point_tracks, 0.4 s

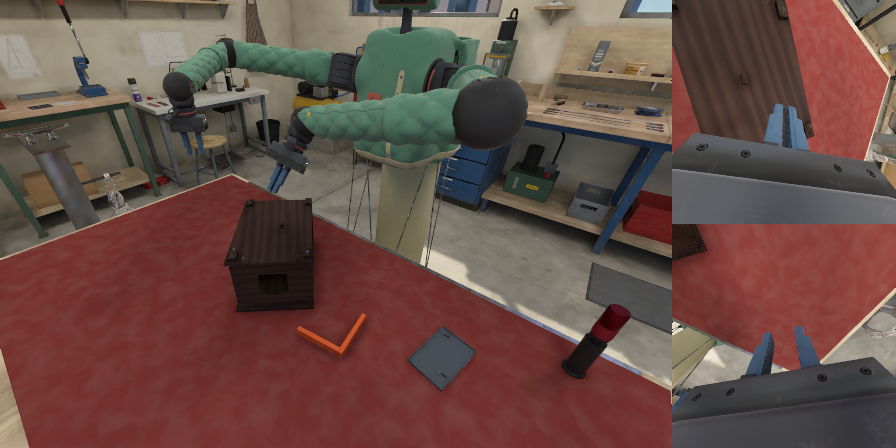R -494 -257 1067, -1 83 56, -100 4 -7, 30. L -182 -105 883, -46 88 9, -87 -47 13, 6. Base. Camera 1434, 1 -83 -56
0: (185.4, 114.9, 1.000)
1: (201.9, 149.8, 1.069)
2: (187.3, 150.1, 1.066)
10: (291.1, 149.4, 0.871)
11: (268.7, 184.7, 0.884)
12: (276.3, 188.8, 0.881)
base: (0.000, 0.000, 0.000)

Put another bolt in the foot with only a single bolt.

0: (185.6, 115.2, 1.001)
1: (202.1, 150.1, 1.070)
2: (187.5, 150.4, 1.066)
10: (272.6, 147.6, 0.923)
11: (254.1, 182.3, 0.936)
12: (258.7, 184.7, 0.928)
